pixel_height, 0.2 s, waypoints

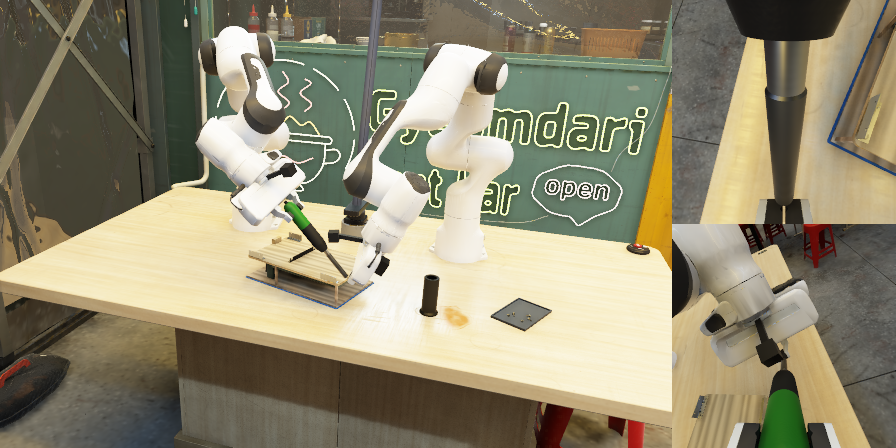R -85 434 1265, 76 61 -21, -47 30 -83, 30. L 61 590 1246, -47 88 6, 13 0 99, 2. Camera 717, 1 34 94, 100 -3 0

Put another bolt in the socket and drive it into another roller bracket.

R292210284501501500470 L352276128500500500498
